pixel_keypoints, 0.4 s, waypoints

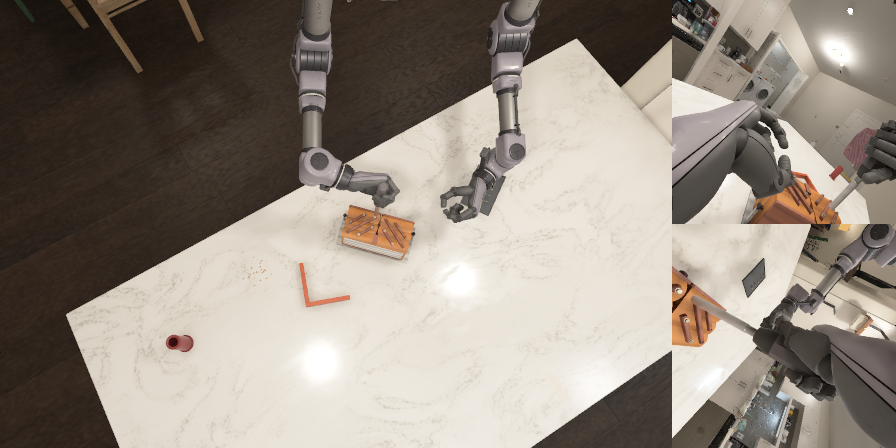R 139 -25 1133, 52 85 1, 83 -51 24, 0, tips 64 97 78, 20 32 76, 5 29 63, -10 28 59, -27 39 71. L 284 -37 1223, -95 28 11, -20 -87 45, 1, tips 15 -35 108, 22 -58 110, 5 -44 74, -11 -40 66, -27 -38 59. Base. Camera 1358, 0 -29 -96

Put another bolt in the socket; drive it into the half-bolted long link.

R527411495553472484559465483t501499502i500500495m500502496r500501497l500500498 L654458485610471519611480516t500500500i500500500m500500499r500500499l500500500
